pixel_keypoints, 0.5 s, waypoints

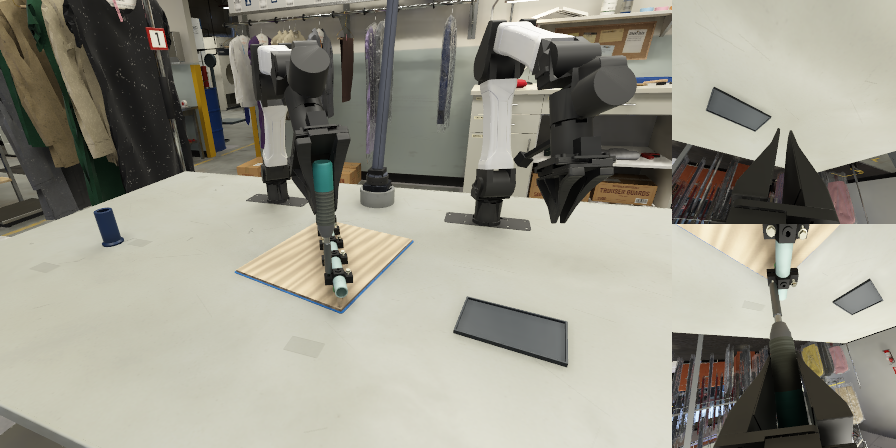R -19 -30 581, 25 90 -35, 95 -16 27, 31. L 376 -13 611, 2 100 -2, 100 -2 -7, 12. Camera 381, -4 -91 -41

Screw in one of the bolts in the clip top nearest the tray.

R471379500475473502499469498 L718382500731487500708488500
